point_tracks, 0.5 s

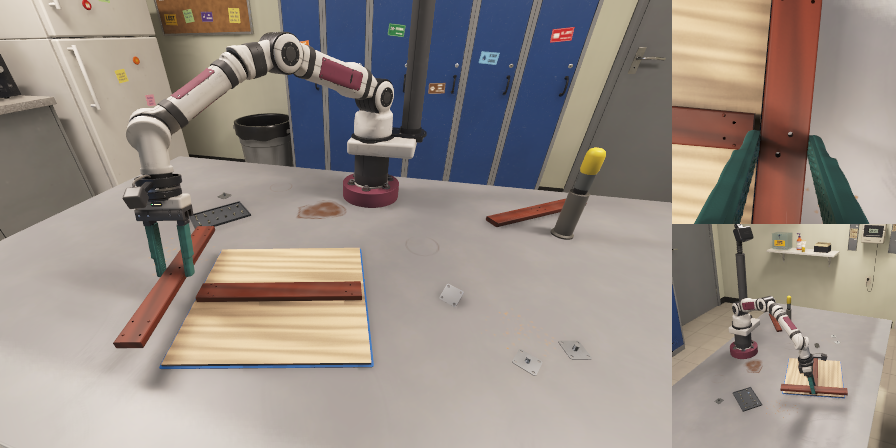R -296 83 574, 2 96 29, -100 2 1, 40. Camera 434, -2 -85 -52
0: (162.7, 204.9, 0.539)
1: (190.6, 268.1, 0.574)
2: (158.2, 268.6, 0.574)

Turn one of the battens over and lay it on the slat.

0: (165.6, 206.9, 0.541)
1: (190.2, 269.9, 0.575)
2: (163.3, 270.3, 0.576)
